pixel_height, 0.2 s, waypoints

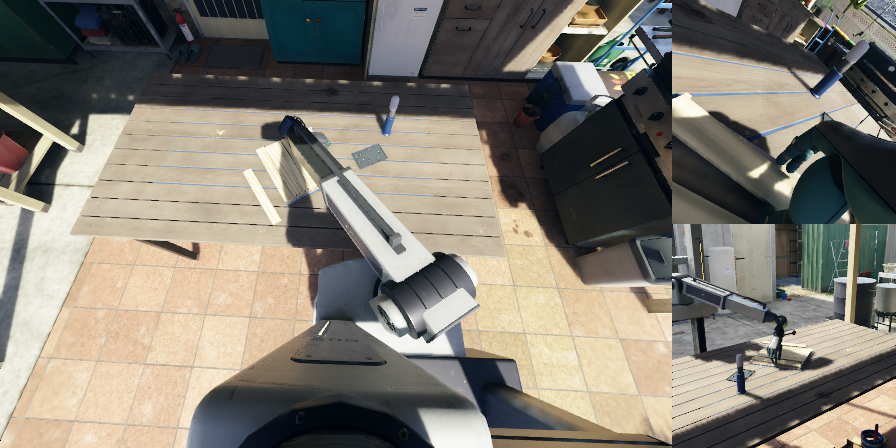R -80 854 703, 0 100 0, 91 0 42, 48, tips 15 16 122, 24 79 123, 7 79 123, -8 31 78, -18 32 70. Base. Camera 884, 0 93 36, 100 0 0

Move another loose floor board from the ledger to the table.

R318150028500500500501t500501500i500500500m500500500r500500499l500501501 B500500500
